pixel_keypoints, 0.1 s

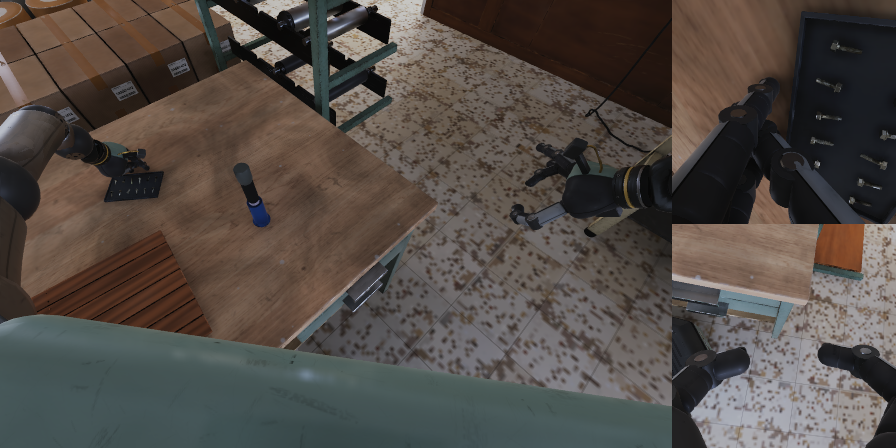R 349 -54 564, -45 -1 89, 57 -78 27, 47, tips 0 -34 129, 23 102 129, 0 32 131, -23 102 129. L -599 -158 892, -6 10 99, 11 99 -10, 0, tips 0 -24 141, 23 -13 157, 0 -36 158, -23 -9 155. Base. Camera 697, 0 -52 -86

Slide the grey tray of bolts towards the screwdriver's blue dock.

R759447501674478500689435502t500500500i500501499m500499500r500500500 L273403504301427503301417504t500487490i500502499m500520499r500499500 B500500500
